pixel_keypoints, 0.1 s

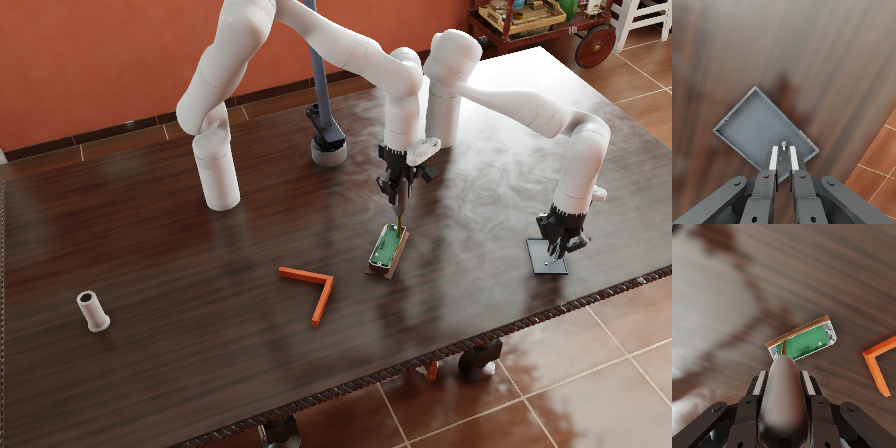R 147 -73 1427, 5 71 70, -72 51 -47, 35. L 513 57 1453, 4 71 70, 69 49 -53, 10. Camera 1132, -4 -71 -70

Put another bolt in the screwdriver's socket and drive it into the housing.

R563392502569446501556461504 L729479500
